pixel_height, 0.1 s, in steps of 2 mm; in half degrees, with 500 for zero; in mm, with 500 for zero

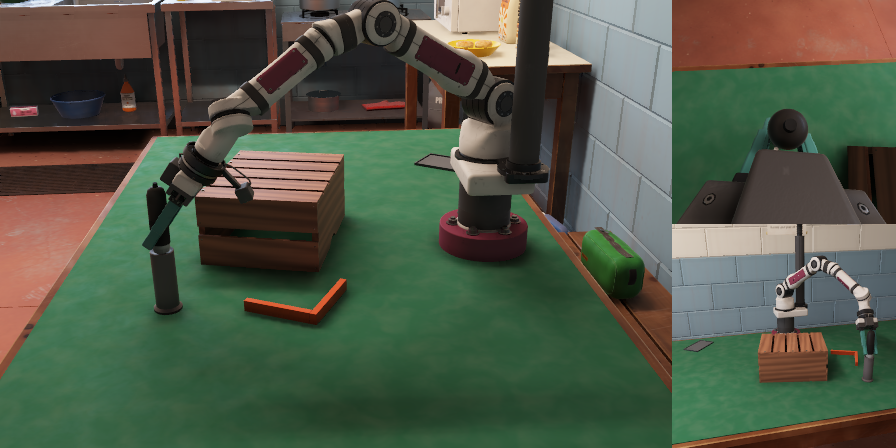R -303 485 1119, -58 81 8, 13 0 99, 31. Camera 1376, -1 39 92, 100 2 0

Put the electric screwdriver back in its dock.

R154237445500500500469
